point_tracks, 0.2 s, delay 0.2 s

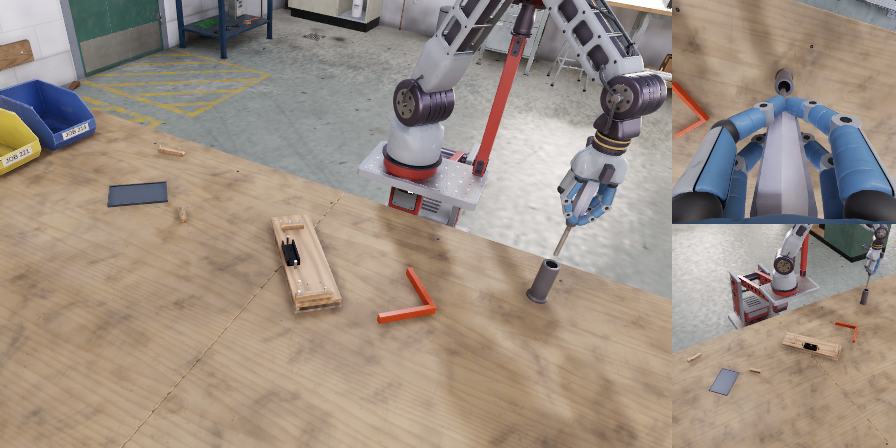R 489 -21 988, -9 79 60, 98 18 -8, 0, tips 20 -4 145, 18 7 145, -18 5 146, -18 -7 145. Base. Camera 764, 9 -80 -59
0: (600.0, 161.1, 0.916)
1: (570.2, 211.6, 0.989)
2: (580.2, 213.4, 0.987)
3: (0.020, -0.004, 0.145)
4: (0.018, 0.007, 0.145)
5: (-0.018, 0.005, 0.146)
6: (-0.018, -0.007, 0.145)
base: (0.000, 0.000, 0.000)

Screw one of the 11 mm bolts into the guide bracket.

0: (585.6, 160.3, 0.912)
1: (556.8, 210.5, 0.986)
2: (567.0, 213.4, 0.981)
3: (0.018, 0.020, 0.129)
4: (0.018, -0.027, 0.121)
5: (-0.018, -0.030, 0.119)
6: (-0.018, 0.027, 0.121)
